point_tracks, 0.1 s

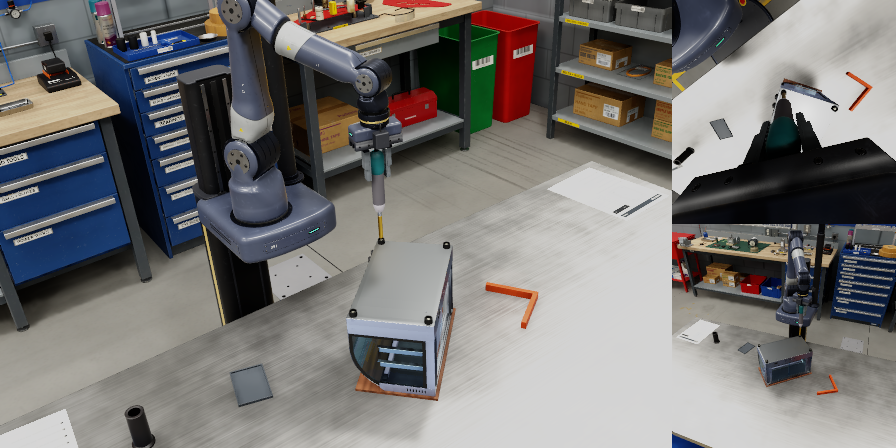R 94 -116 1601, 8 87 49, 94 -23 24, 35. Base. Camera 1088, -9 -86 -50
0: (373.6, 122.7, 1.542)
1: (365.3, 174.6, 1.594)
2: (387.7, 169.5, 1.608)
base: (0.000, 0.000, 0.000)

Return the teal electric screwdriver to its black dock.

0: (370.6, 118.0, 1.529)
1: (369.4, 168.9, 1.586)
2: (377.8, 167.1, 1.590)
